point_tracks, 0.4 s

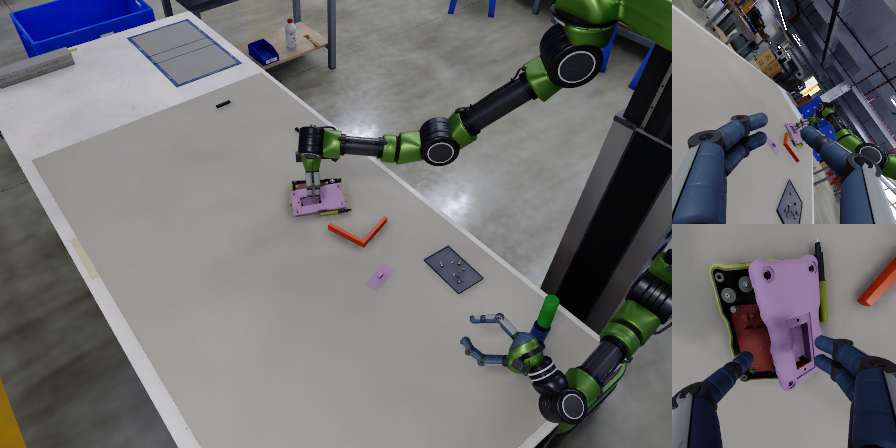R -73 -121 1712, 0 69 73, 10 72 -68, 67, tips 0 -43 145, 12 41 147, -12 41 147. L 303 240 1224, -87 -34 34, 31 -94 -16, 36, tips 0 27 146, 12 -26 147, -12 -26 146. Base. Camera 1995, 0 -69 -73
0: (310.2, 154.2, 1.624)
1: (310.5, 175.0, 1.741)
2: (312.5, 193.8, 1.682)
3: (0.000, -0.043, 0.145)
4: (0.012, 0.041, 0.147)
5: (-0.012, 0.041, 0.147)
10: (524.9, 353.8, 1.183)
11: (475.8, 319.4, 1.219)
12: (467.1, 342.2, 1.229)
13: (0.000, 0.027, 0.146)
14: (0.012, -0.026, 0.147)
15: (-0.012, -0.026, 0.146)
base: (0.000, 0.000, 0.000)

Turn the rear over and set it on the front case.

0: (309.5, 162.0, 1.599)
1: (309.1, 176.4, 1.719)
2: (311.7, 193.7, 1.687)
3: (0.000, -0.028, 0.144)
4: (0.012, 0.029, 0.146)
5: (-0.012, 0.028, 0.146)
10: (524.9, 353.9, 1.183)
11: (475.8, 319.5, 1.219)
12: (467.1, 342.1, 1.229)
15: (-0.012, -0.025, 0.146)
